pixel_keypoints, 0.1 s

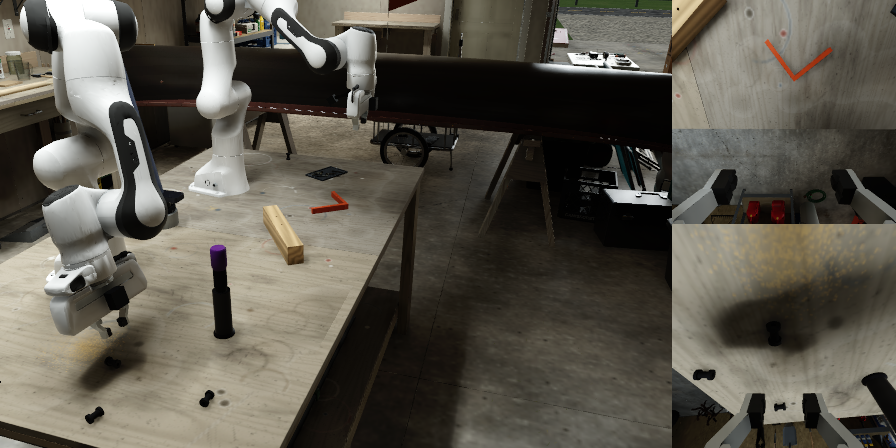R -444 203 1148, 23 92 30, 45 -38 81, 31. L 76 -321 1818, -1 92 40, 29 -38 88, 80. Camera 1511, 2 -92 -40

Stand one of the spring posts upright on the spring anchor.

R250588511260678509279658508
